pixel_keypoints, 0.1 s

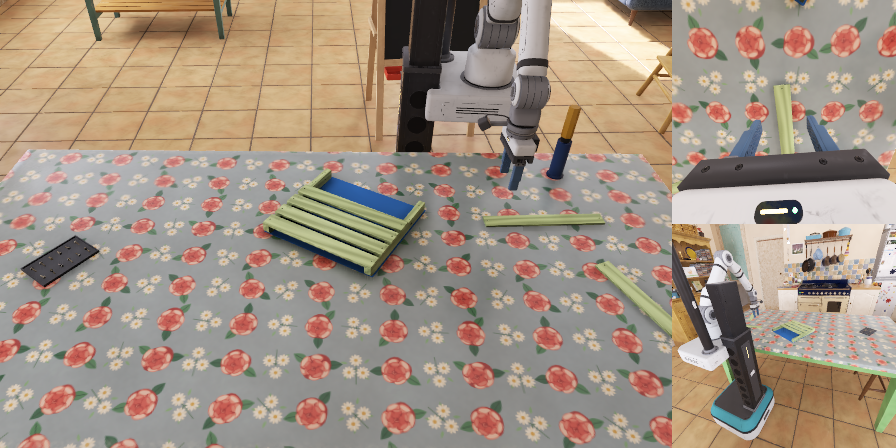R 423 -116 1342, -1 77 64, -3 -64 77, 64. Base. Camera 1672, 0 -77 -64

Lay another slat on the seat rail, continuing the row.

R684365501679444501669415501 B500500500
